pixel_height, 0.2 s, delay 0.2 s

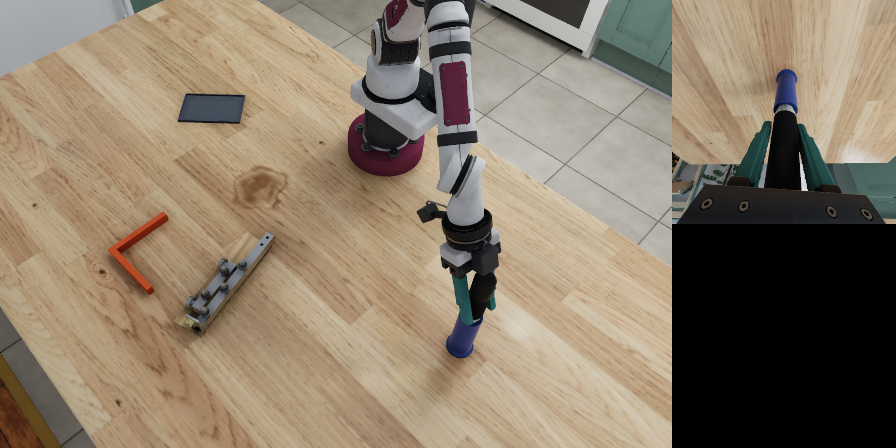R 218 793 425, 22 92 -33, 83 0 55, 36. Camera 940, 0 80 60, 100 0 0

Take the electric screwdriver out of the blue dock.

R477308147500500500484
